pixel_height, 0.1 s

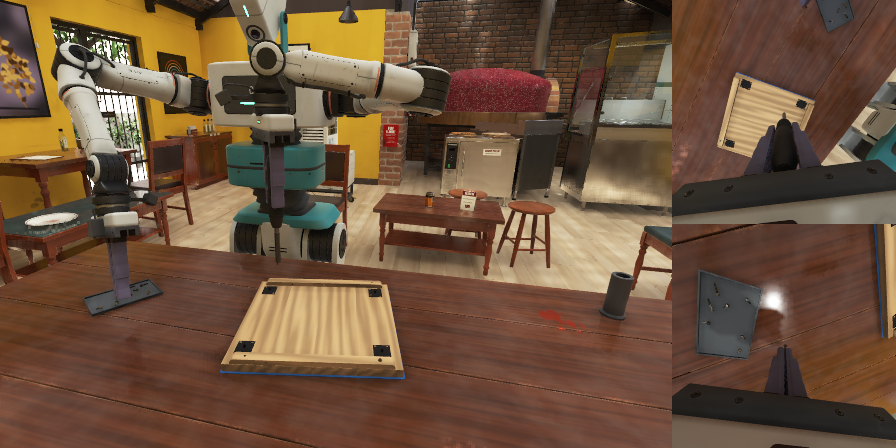R -445 379 686, 9 96 -27, 76 -25 -60, 2. L -122 185 723, 0 100 0, -43 0 90, 30. Base. Camera 440, 0 31 95, 100 -1 0

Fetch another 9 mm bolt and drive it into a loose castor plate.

R124284057513481512499 L274198256500500500470 B500500500
